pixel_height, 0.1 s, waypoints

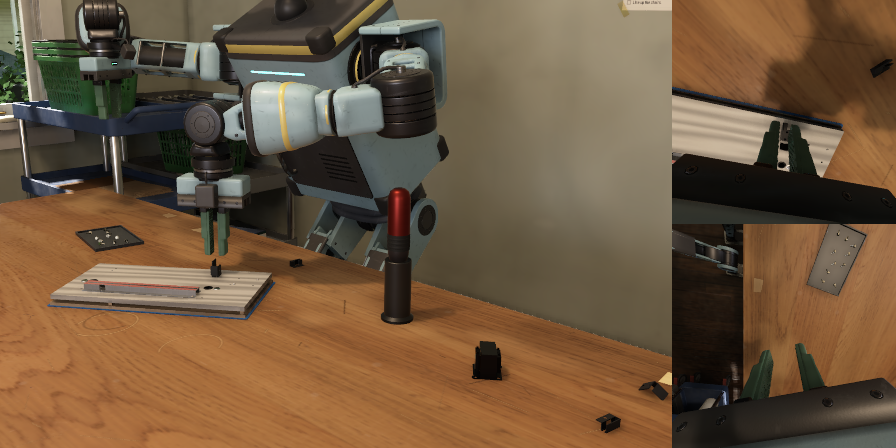R -499 174 1595, 1 100 0, -42 0 -91, 30. L -202 350 1153, -1 100 -1, 98 1 -18, 13. Base. Camera 409, 0 26 97, 100 0 0

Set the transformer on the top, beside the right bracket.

R109112234499500499500 L215245060501500499500
